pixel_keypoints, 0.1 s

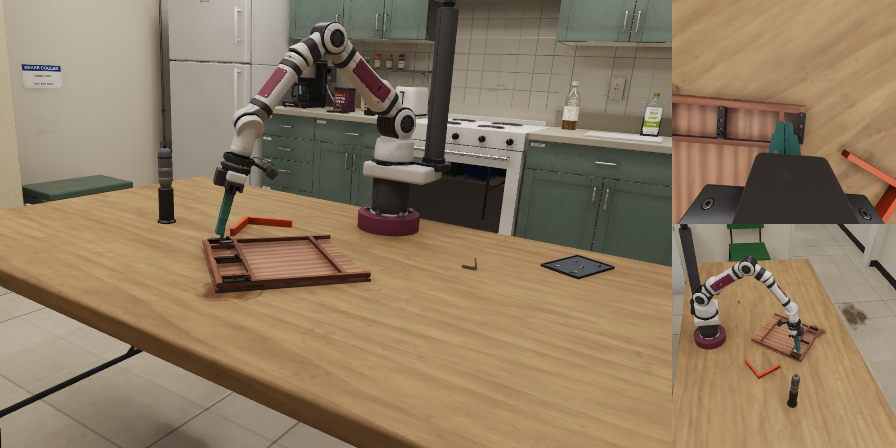R -262 11 1250, -29 94 18, -31 -27 91, 0. Camera 406, 5 -96 -26

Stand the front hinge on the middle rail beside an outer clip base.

R398432499384510500383506500
